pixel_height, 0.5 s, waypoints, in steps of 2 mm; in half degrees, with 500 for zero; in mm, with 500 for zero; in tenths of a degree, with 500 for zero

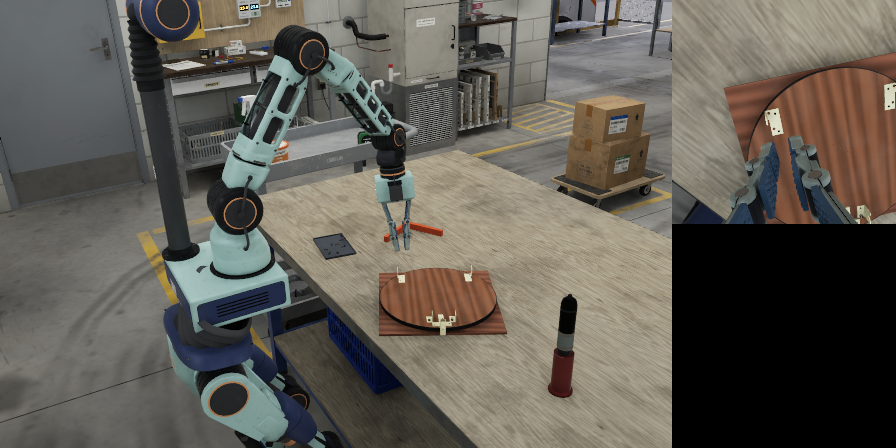R 126 746 1504, 9 99 -10, 100 -9 1, 14. Base. Camera 1635, -3 41 91, 100 6 0

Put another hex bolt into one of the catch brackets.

R377234433500433509500
